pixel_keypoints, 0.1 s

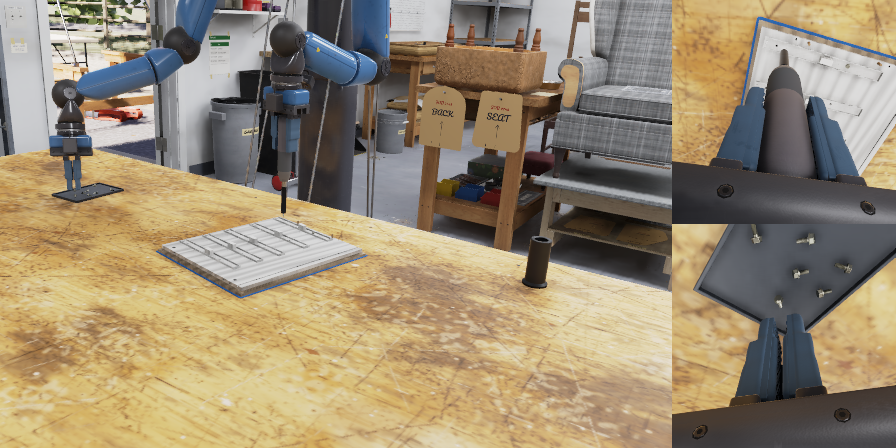R -652 -96 1587, 3 100 8, 95 -5 30, 8. L -113 -174 1402, -5 95 32, 76 24 -60, 31. Base. Camera 1244, 5 -95 -32

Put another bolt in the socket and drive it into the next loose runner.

R236370501231442500247442501 L449299501451382508444380495 B500500500
